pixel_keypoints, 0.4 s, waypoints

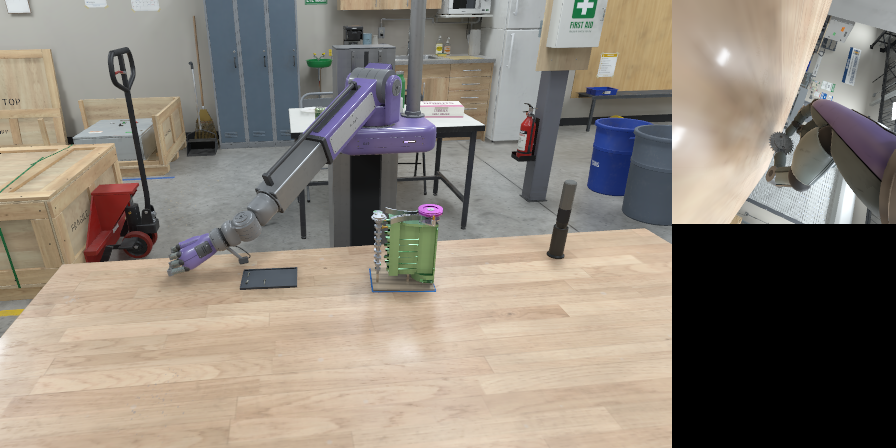R -444 115 1286, -82 26 50, -38 39 -84, 11, tips 18 25 104, 17 70 105, 7 33 70, -8 29 64, -17 31 57. Base. Camera 659, -1 -91 -42

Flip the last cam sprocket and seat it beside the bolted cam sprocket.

R368546501340559497336564504t499506498i502492496m500500500r500500500l501500501
